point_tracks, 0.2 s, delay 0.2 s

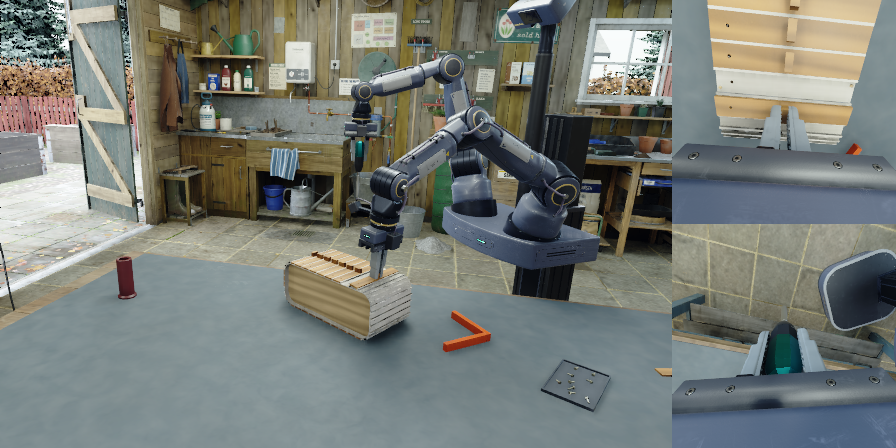R 81 -234 1658, -4 96 28, 100 1 9, 31. L 98 118 1144, -10 94 34, 69 -18 70, 7. Base. Camera 567, 3 -96 -28
0: (359.8, 121.8, 1.625)
1: (350.9, 156.4, 1.656)
2: (365.2, 156.7, 1.661)
10: (382.2, 225.3, 1.103)
11: (378.9, 270.1, 1.153)
12: (371.9, 272.8, 1.134)
base: (0.000, 0.000, 0.000)

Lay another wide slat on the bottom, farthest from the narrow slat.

0: (359.8, 121.5, 1.625)
1: (355.2, 156.3, 1.657)
2: (360.9, 156.4, 1.659)
10: (377.3, 225.0, 1.113)
11: (377.4, 271.3, 1.153)
12: (372.2, 273.4, 1.139)
